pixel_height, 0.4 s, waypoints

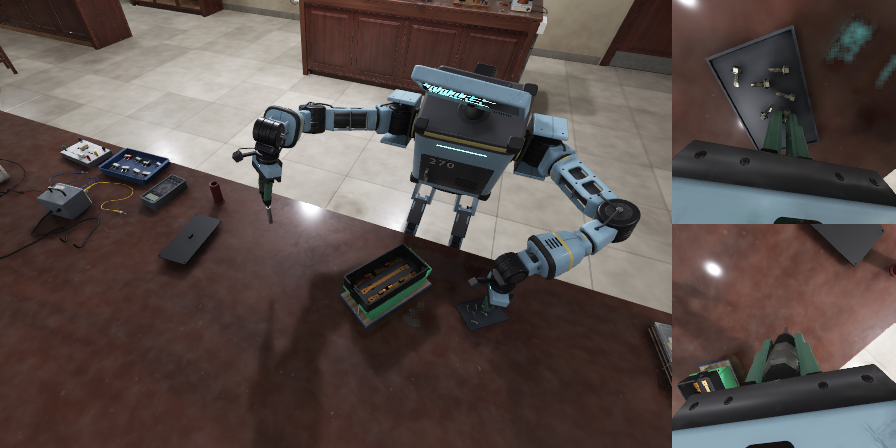R -215 712 822, -17 98 -11, -53 0 85, 29. L 512 994 592, 0 100 0, 23 0 97, 7. Base. Camera 1009, 1 72 70, 100 -1 0

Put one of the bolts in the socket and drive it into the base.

R264192298500500500490 L486305015500500500493
